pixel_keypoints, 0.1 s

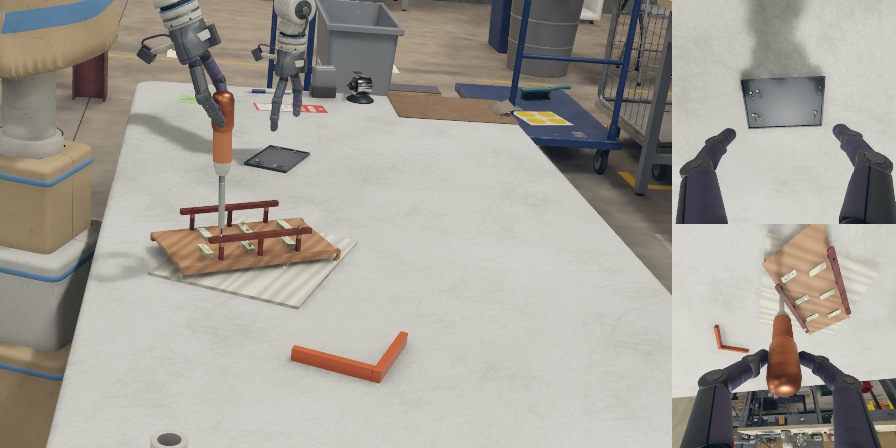R -175 -170 1696, 34 88 31, 13 -37 92, 29, tips 0 -24 145, 0 22 146. L -106 -227 2339, -9 93 36, 32 -32 89, 114, tips 0 66 146, 0 -65 147. Base. Camera 739, 9 -93 -36

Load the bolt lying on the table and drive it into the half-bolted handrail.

R356224499385337503389328496t500524490i500466483 L454257500460328501437351499t500500500i500500500 B500500500
